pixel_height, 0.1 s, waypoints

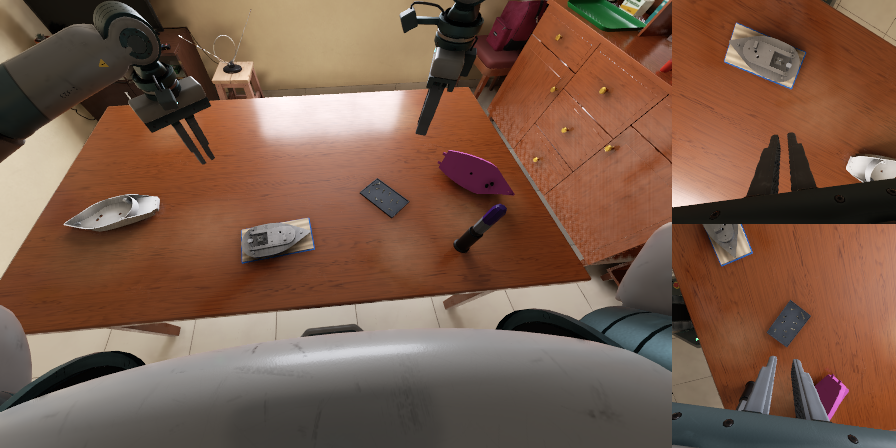R 204 369 483, 0 100 0, 30 0 95, 23. L -331 439 454, 0 100 0, -74 0 -67, 13. Base. Camera 686, 0 86 50, 100 0 0

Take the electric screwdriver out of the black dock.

R422124317500500501500 L204155247500500500500 B500470500
